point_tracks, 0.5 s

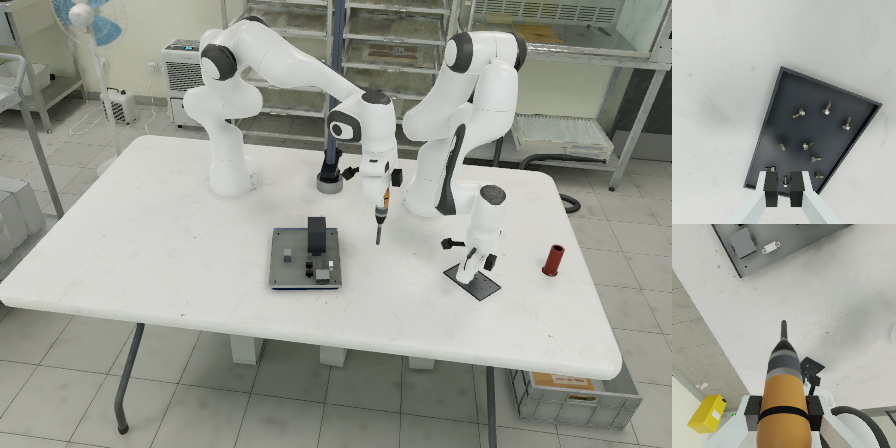R 128 -73 1419, 11 82 55, 33 -56 76, 35. L 402 144 1546, -4 80 60, 56 -48 67, 9. Camera 1075, 4 -80 -60
0: (379.4, 156.3, 1.352)
1: (379.7, 201.4, 1.398)
2: (385.0, 190.8, 1.440)
10: (479.7, 240.4, 1.473)
11: (473.3, 269.3, 1.556)
12: (469.5, 274.8, 1.536)

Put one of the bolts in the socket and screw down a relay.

0: (379.4, 155.9, 1.352)
1: (381.5, 197.6, 1.411)
2: (383.4, 193.8, 1.426)
10: (479.6, 241.7, 1.477)
11: (471.8, 270.1, 1.561)
12: (470.7, 276.5, 1.538)
